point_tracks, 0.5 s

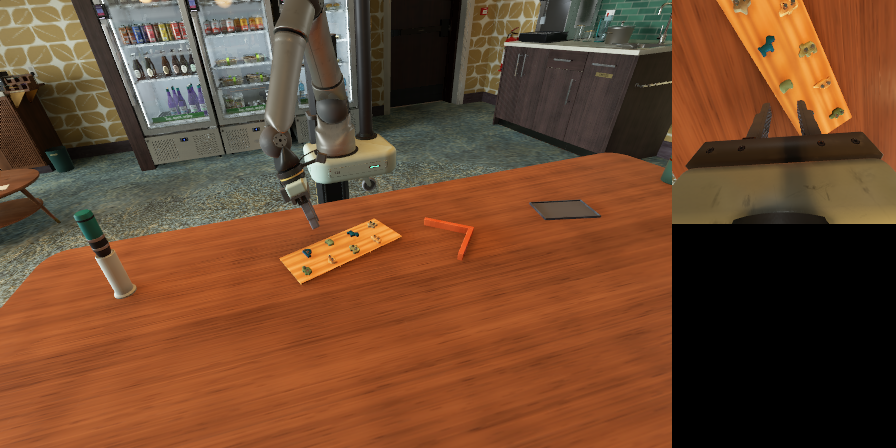R -58 -8 877, 39 86 33, 9 33 -94, 37. Base. Camera 522, -8 -85 -53
0: (293.4, 178.9, 0.837)
1: (312.9, 216.5, 0.904)
2: (313.5, 223.3, 0.851)
base: (0.000, 0.000, 0.000)

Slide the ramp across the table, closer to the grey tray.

0: (321.9, 188.7, 0.812)
1: (321.3, 225.3, 0.896)
2: (332.4, 234.4, 0.854)
